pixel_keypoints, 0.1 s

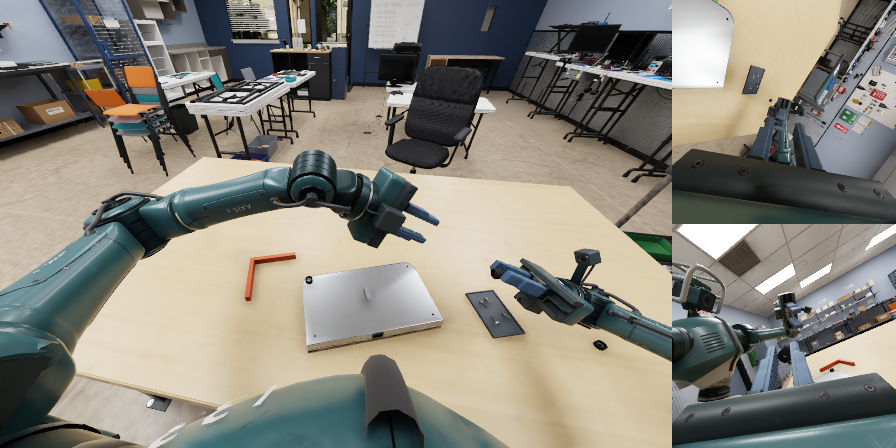R 291 84 386, -91 -37 -20, -1 -46 89, 18. L 150 7 383, 87 32 38, 46 -81 -36, 27. Base. Head 10 41. Camera 528, 0 -76 -66

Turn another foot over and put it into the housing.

R679577567659536518646521504 L548466485617478457599517472 E499500
